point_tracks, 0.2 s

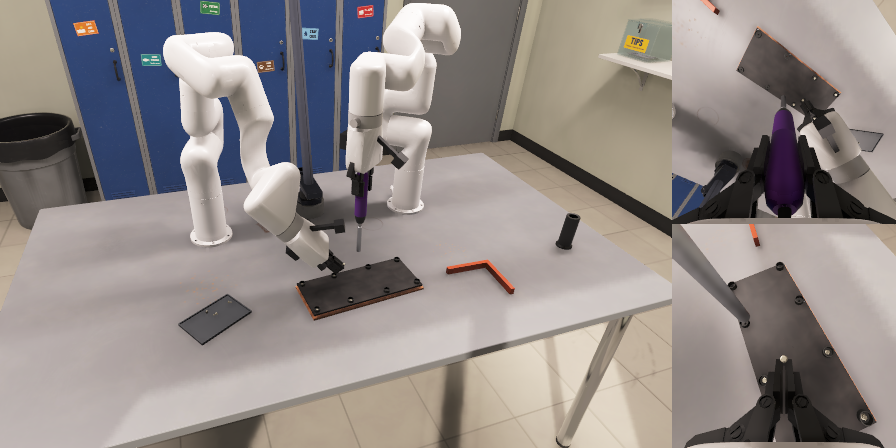R -6 102 1202, 67 59 46, 1 61 -79, 2. L 62 -97 1119, -2 85 53, -53 44 -72, 30. Camera 816, 2 -84 -54
0: (300.1, 235.9, 1.147)
1: (332.8, 260.0, 1.210)
2: (332.8, 265.7, 1.193)
10: (363.4, 134.7, 1.055)
11: (355.8, 186.3, 1.101)
12: (365.9, 178.4, 1.137)

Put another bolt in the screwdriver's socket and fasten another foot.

0: (308.4, 234.4, 1.153)
1: (341.7, 258.7, 1.212)
2: (342.2, 263.5, 1.195)
10: (363.4, 134.4, 1.055)
11: (358.9, 183.6, 1.111)
12: (363.0, 180.4, 1.126)
